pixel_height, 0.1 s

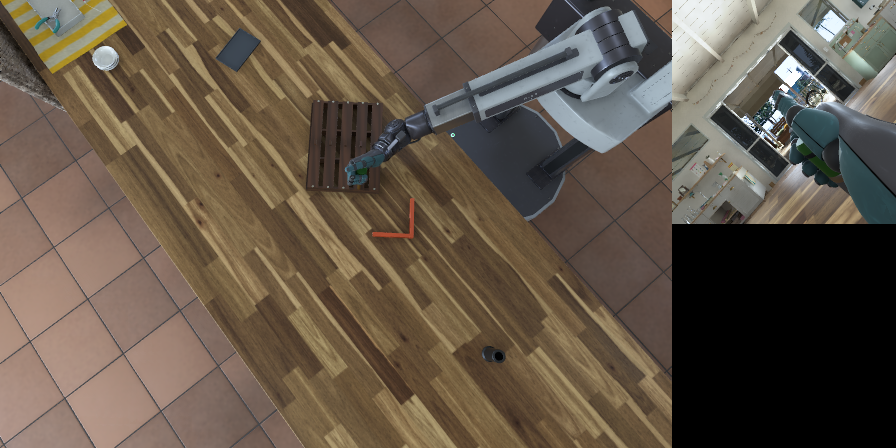R 48 1206 351, -5 -8 -100, -99 -15 7, 0, tips 66 95 79, 21 37 76, 5 33 74, -11 33 74, -28 39 74. Base. Camera 1434, -2 98 21, 100 2 0

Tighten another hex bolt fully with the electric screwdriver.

R359190226500500500500t498501500i500499493m500501492r500500493l500499498 B500500500
